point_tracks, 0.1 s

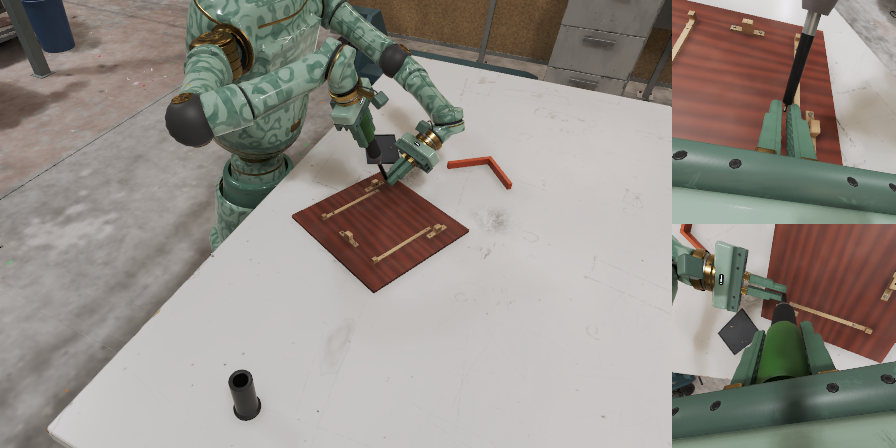R 68 -202 1070, 34 52 78, -38 84 -39, 36. L 139 -116 1209, -71 70 1, -55 -57 61, 7. Base. Camera 792, 0 -74 -68
0: (348.3, 95.1, 0.976)
1: (369.7, 124.3, 1.081)
2: (360.8, 143.4, 1.059)
10: (422.7, 144.7, 1.208)
11: (385.9, 175.0, 1.217)
12: (392.5, 180.5, 1.201)
base: (0.000, 0.000, 0.000)

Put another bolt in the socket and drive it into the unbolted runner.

0: (347.7, 93.9, 0.973)
1: (366.5, 129.3, 1.071)
2: (363.3, 136.4, 1.063)
10: (423.8, 142.8, 1.207)
11: (386.7, 173.1, 1.218)
12: (393.7, 178.8, 1.200)
